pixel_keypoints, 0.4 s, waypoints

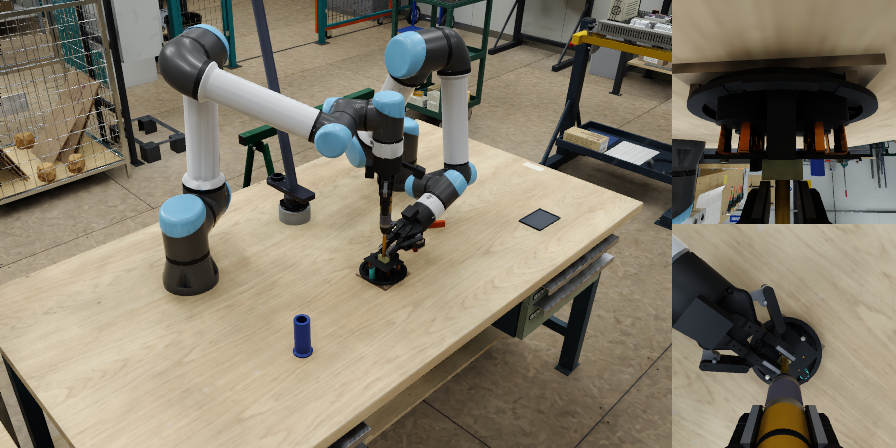R 128 -50 1704, 1 84 54, -11 53 -84, 30. L 145 64 1789, -69 65 -31, 66 39 -64, 19. Camera 1067, 0 -85 -52

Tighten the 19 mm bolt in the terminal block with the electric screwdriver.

R550411502549469495548476509 L581492500557539501547530501
